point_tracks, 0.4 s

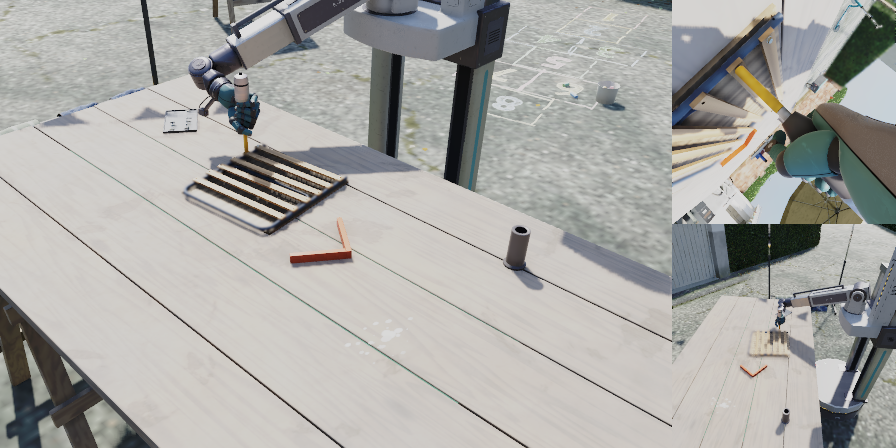R -230 -241 1652, 11 67 -73, 95 14 28, 0, tips 36 65 102, 19 32 74, 6 29 74, -8 26 69, -21 27 70. Base. Camera 853, 1 -83 -56
0: (242.9, 101.5, 1.740)
1: (239.4, 126.4, 1.649)
2: (247.3, 127.9, 1.655)
3: (0.036, 0.065, 0.102)
4: (0.019, 0.032, 0.074)
5: (0.006, 0.029, 0.074)
6: (-0.008, 0.026, 0.069)
7: (-0.021, 0.027, 0.070)
base: (0.000, 0.000, 0.000)

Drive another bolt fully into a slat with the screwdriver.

0: (242.9, 102.4, 1.742)
1: (239.4, 127.1, 1.650)
2: (247.3, 128.6, 1.656)
3: (0.033, 0.068, 0.100)
4: (0.019, 0.031, 0.064)
5: (0.006, 0.029, 0.073)
6: (-0.008, 0.029, 0.052)
7: (-0.017, 0.029, 0.047)
